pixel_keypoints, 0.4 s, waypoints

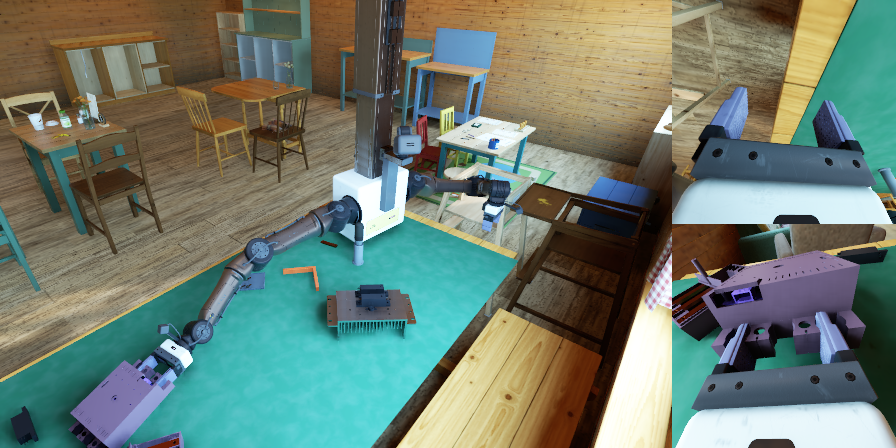R -520 433 1135, -52 56 -64, -85 -28 45, 71. L 691 -2 1787, 0 85 52, -64 40 -65, 82. Base. Camera 1024, 0 -85 -53

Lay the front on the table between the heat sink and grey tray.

R352685489331743489311725484 L658462500 B500500500
